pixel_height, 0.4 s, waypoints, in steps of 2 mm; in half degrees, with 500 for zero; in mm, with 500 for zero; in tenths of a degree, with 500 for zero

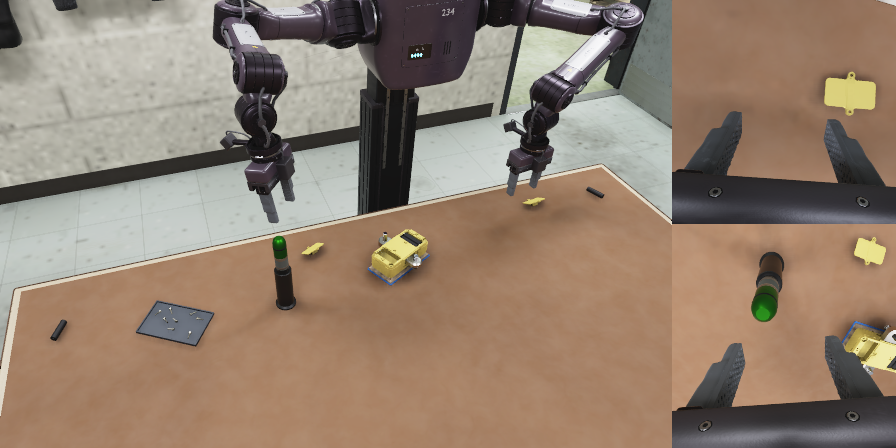R -119 697 872, 16 99 -6, 37 0 93, 66. L 496 880 1177, 0 100 1, 90 0 44, 67. Base. Camera 1736, -1 65 76, 100 1 0

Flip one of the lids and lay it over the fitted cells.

R280206519500500500500 L521186428500500500500 B476570501
